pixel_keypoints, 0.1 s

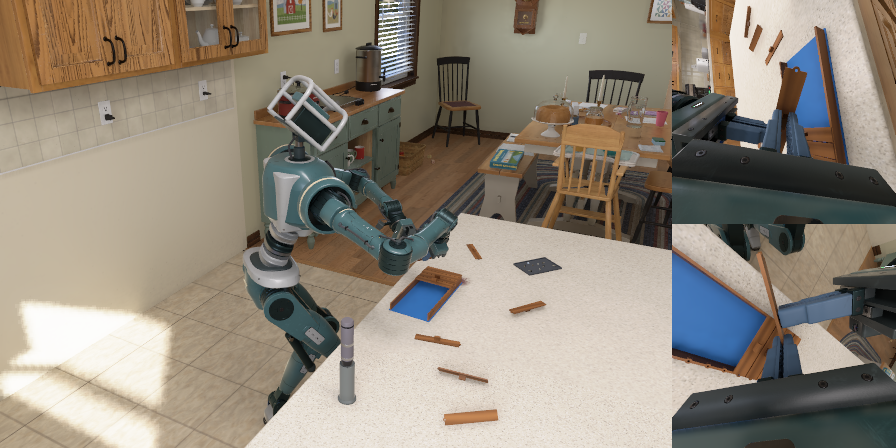R 306 111 1948, -19 59 79, -30 -80 52, 2. L 267 109 1952, 31 79 -53, -18 60 78, 7. Base. Camera 985, 0 -92 -39

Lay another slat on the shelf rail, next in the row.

R599517500590554498585540502 L563505500575548498577543502 B500500500
